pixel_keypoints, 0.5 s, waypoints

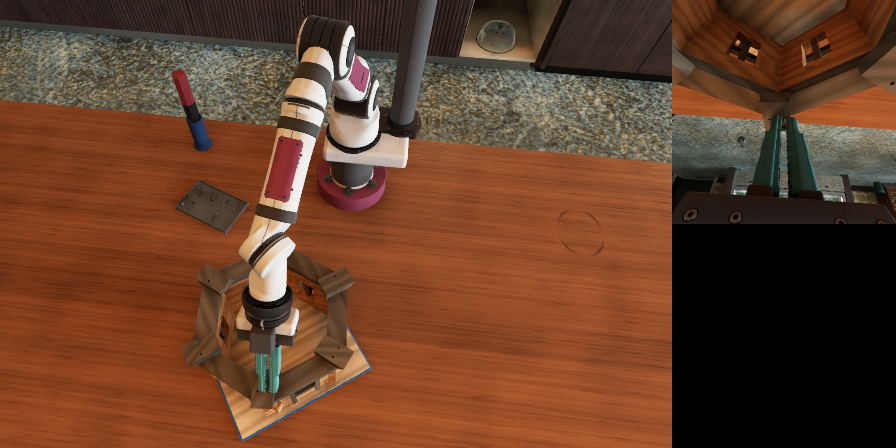R -104 245 719, -6 87 48, 99 11 -7, 6. Camera 936, 0 -53 -85

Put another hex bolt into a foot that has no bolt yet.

R432645501419732502445737501
